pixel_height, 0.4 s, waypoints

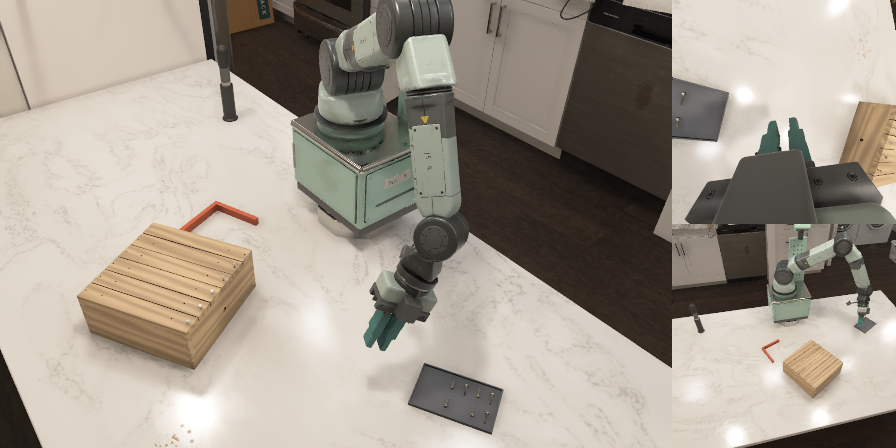R 68 800 693, -42 89 -18, -89 -45 -9, 16. Camera 913, 0 62 78, 100 0 0

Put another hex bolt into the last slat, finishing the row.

R439364063492533462495
